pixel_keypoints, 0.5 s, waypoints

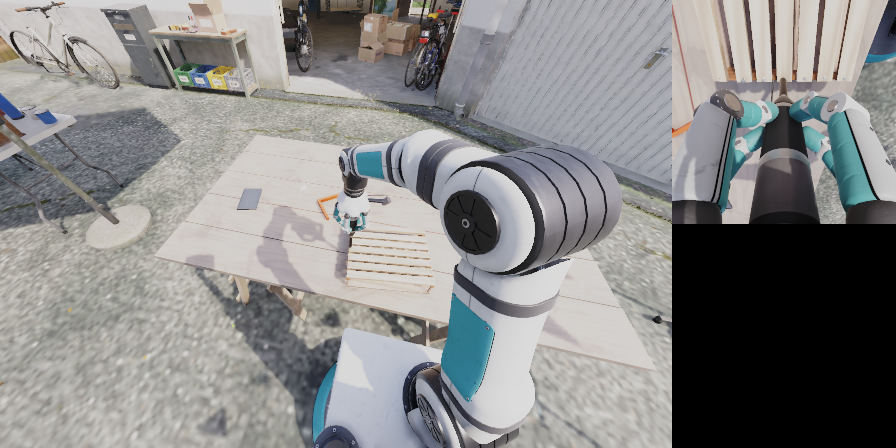R 54 1 761, 2 63 77, -87 40 -31, 29, tips 0 -22 145, 21 -7 145, 13 18 144, -13 18 144, -21 -7 145. Base. Head 13 51. Camera 1577, 0 -63 -78

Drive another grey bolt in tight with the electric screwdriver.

R516462497519497494511503500t501528480i465514472m480469473r524469469l539510468 B500500500
